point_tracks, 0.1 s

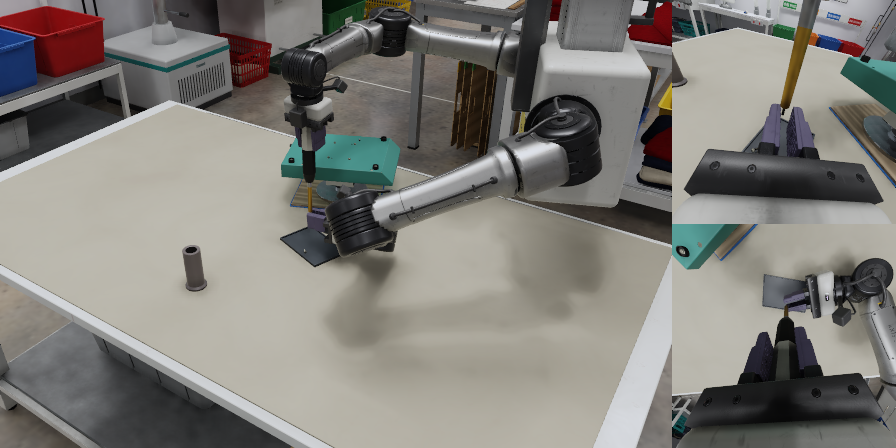R -54 -184 1452, 6 79 61, 83 29 -47, 28. L -50 -12 1546, -88 -20 43, 47 -47 74, 12. Base. Camera 899, -1 -85 -53
0: (305.6, 90.3, 1.379)
1: (301.8, 137.4, 1.463)
2: (319.4, 142.4, 1.441)
10: (359.2, 227.9, 1.494)
11: (317.0, 214.6, 1.558)
12: (310.3, 221.0, 1.534)
base: (0.000, 0.000, 0.000)

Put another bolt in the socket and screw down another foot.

0: (305.1, 86.3, 1.373)
1: (306.6, 135.0, 1.451)
2: (314.0, 137.1, 1.441)
10: (358.9, 227.9, 1.494)
11: (316.8, 214.4, 1.557)
12: (310.0, 220.7, 1.533)
